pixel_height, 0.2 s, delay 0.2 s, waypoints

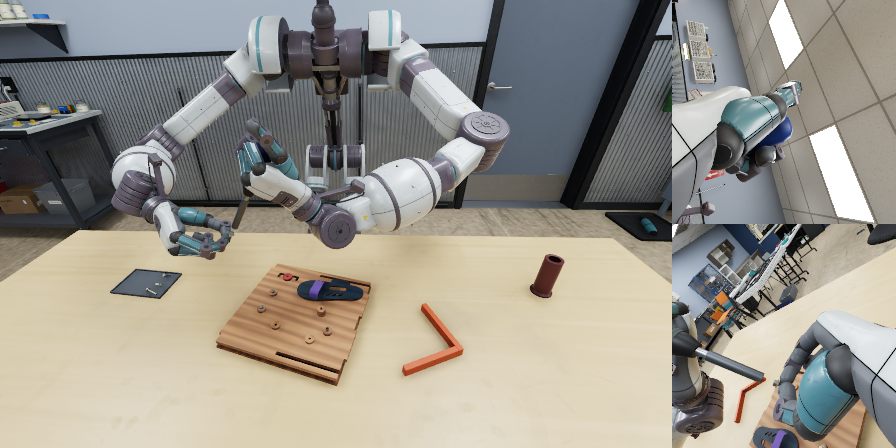R -228 343 511, 94 32 10, 6 13 -99, 0, tips 24 48 133, 28 67 135, 9 56 79. L -166 124 540, -47 -73 50, 51 25 83, 0, tips 86 -117 98, 31 -42 89, 7 -41 73. Base. Camera 550, -2 52 85, 100 3 0

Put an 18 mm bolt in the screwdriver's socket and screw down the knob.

R231237211500500500500t500504499i501495497m500500500 L244126426500500500500t498499500i500499494m500496497 B500500500
